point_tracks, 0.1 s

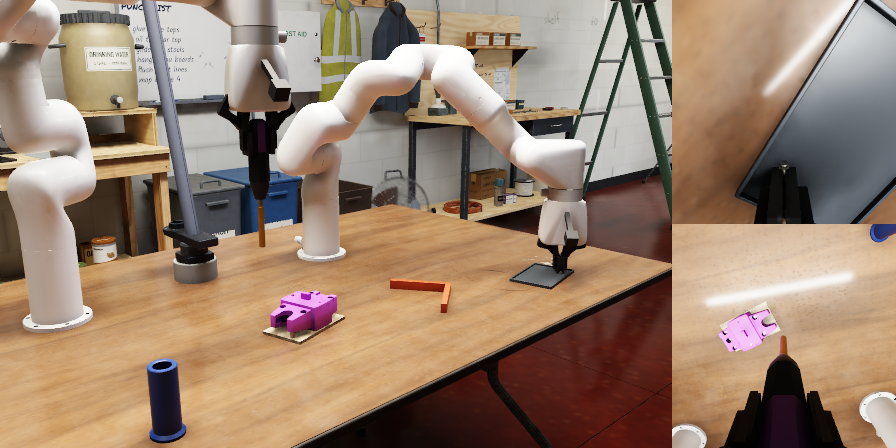R -128 -140 1045, 1 97 24, -88 12 -47, 32. L 521 88 1470, 2 97 24, -99 -2 14, 2. Camera 472, -2 -97 -24
0: (254.8, 63.7, 1.016)
1: (271.9, 137.7, 1.057)
2: (242.5, 139.4, 1.033)
10: (562.6, 210.6, 1.441)
11: (554.0, 260.8, 1.472)
12: (563.8, 261.0, 1.469)

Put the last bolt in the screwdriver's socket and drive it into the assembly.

0: (254.7, 62.4, 1.016)
1: (262.7, 137.0, 1.050)
2: (251.8, 137.7, 1.039)
10: (562.6, 200.8, 1.435)
11: (553.2, 251.4, 1.465)
12: (562.2, 251.9, 1.462)
